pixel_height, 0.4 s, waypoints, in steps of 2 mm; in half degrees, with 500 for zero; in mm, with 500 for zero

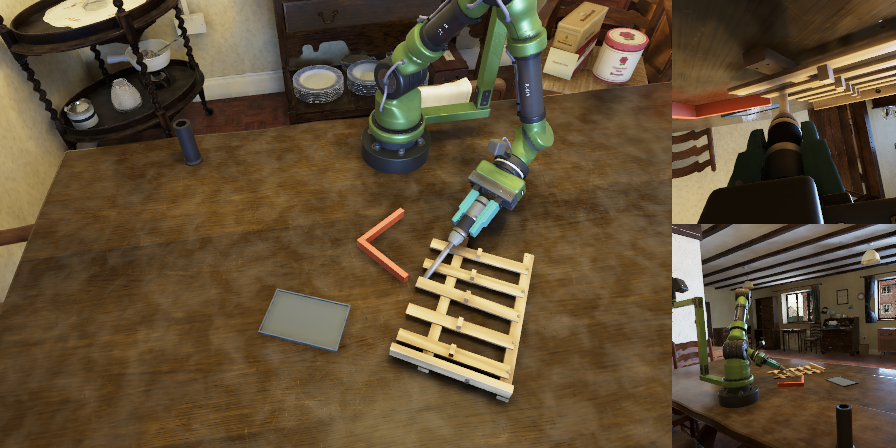R 228 676 596, -63 48 -61, 69 -1 -72, 29. Camera 1508, -3 74 67, 100 4 0

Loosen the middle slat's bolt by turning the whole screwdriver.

R465224415501499499471
